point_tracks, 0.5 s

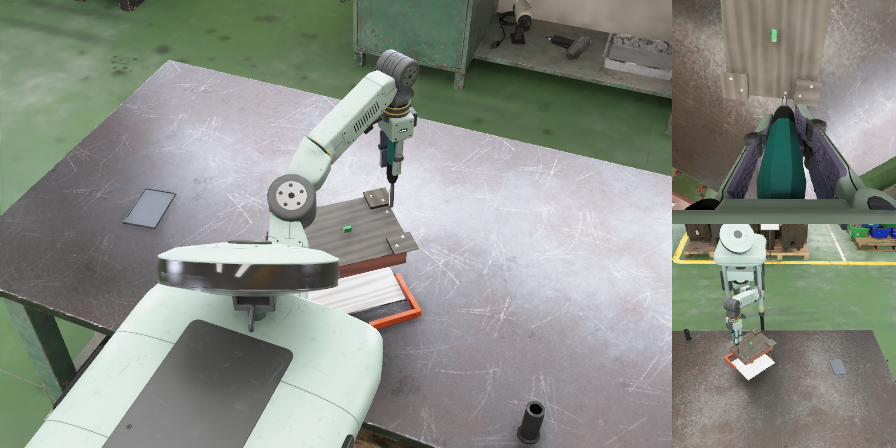R 130 -139 1759, 2 73 68, -38 -63 68, 27. Base. Camera 1448, -1 -73 -69
0: (393.9, 119.1, 1.677)
1: (396.4, 168.1, 1.743)
2: (387.6, 156.4, 1.775)
base: (0.000, 0.000, 0.000)

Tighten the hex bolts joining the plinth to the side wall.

0: (393.9, 118.8, 1.676)
1: (393.9, 164.4, 1.751)
2: (390.1, 159.4, 1.765)
